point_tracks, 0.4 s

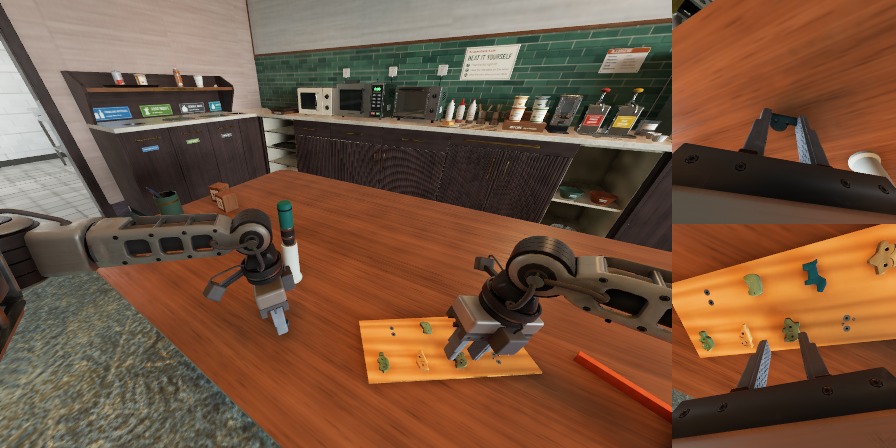R 222 221 408, -15 82 56, 99 9 15, 36. L -114 195 476, 10 88 47, -37 -40 84, 32. Base. Head 22 31. Camera 444, 0 -86 -51
0: (499.9, 307.8, 0.341)
1: (447.5, 350.0, 0.404)
2: (476.6, 350.2, 0.412)
10: (264.5, 272.8, 0.420)
11: (276.8, 309.7, 0.498)
12: (281.2, 328.7, 0.454)
base: (0.000, 0.000, 0.000)
head: (0.380, 0.533)

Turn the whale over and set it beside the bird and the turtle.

0: (547.2, 320.2, 0.314)
1: (452.4, 336.7, 0.367)
2: (467.1, 337.1, 0.401)
10: (277.7, 265.8, 0.410)
11: (309.9, 314.6, 0.449)
12: (315.7, 316.8, 0.433)
head: (0.379, 0.533)
